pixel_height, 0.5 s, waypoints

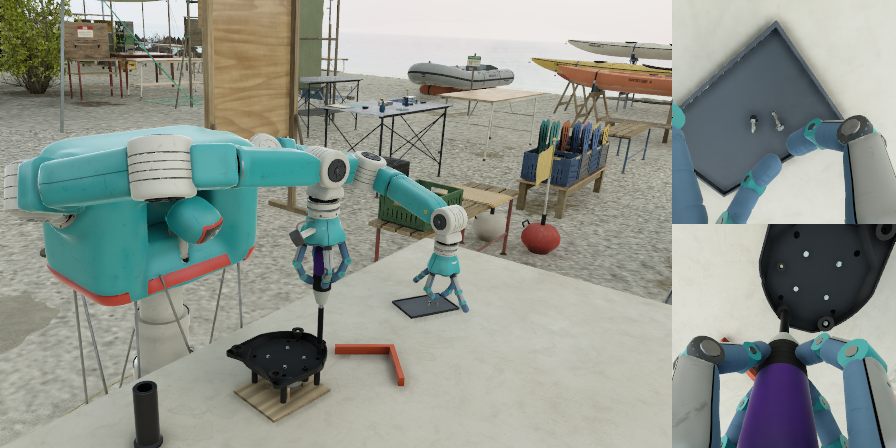R -6 443 993, 2 100 -1, -27 2 96, 28, tips 0 -22 120, 20 0 119, 0 19 119, -21 0 119. L 299 646 1359, 0 100 0, 84 0 54, 11, tips 0 12 112, 96 0 108, 0 -12 111, -92 0 112. Base. Camera 675, 1 32 95, 100 -5 0

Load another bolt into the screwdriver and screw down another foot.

R321280228500500500485t500524485i467497476m497469478r536497473 L439297029500500500499t500500500i500500500m500500500r497500497 B500500500
